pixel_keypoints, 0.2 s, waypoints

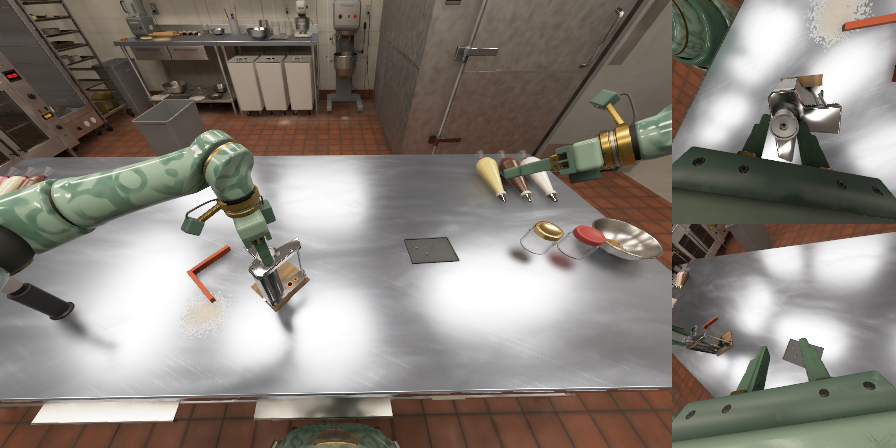R 382 -111 477, -57 11 82, 78 -24 58, 42. L -153 61 481, 10 75 65, -48 -54 69, 38. Base. Head 0 46. Camera 581, 0 -69 -72

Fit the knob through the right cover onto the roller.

R763389501 L408482473427538467430547525 B500500500 E500500
